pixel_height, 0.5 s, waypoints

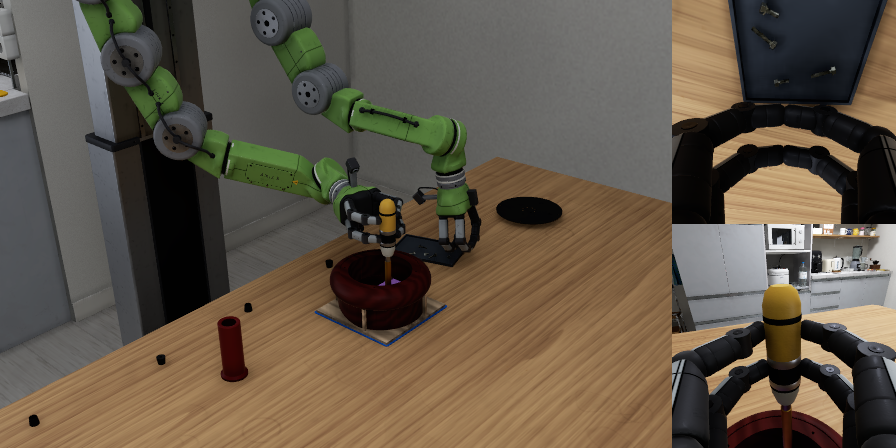R 62 681 1396, 44 -1 -90, -90 0 -44, 22, tips 18 -20 145, 18 18 145, -18 19 145, -18 -19 145. L 235 855 1629, 17 98 -9, 46 0 89, 0, tips 18 5 130, 18 -6 130, -18 -6 130, -18 6 130. Base. Camera 883, -2 43 90, 100 4 0

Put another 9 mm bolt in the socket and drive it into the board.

R385224206500500500485t501527487i500460475m500460476r500540476 L463249028t500492495i500512492m500514491r500486491 B500500500
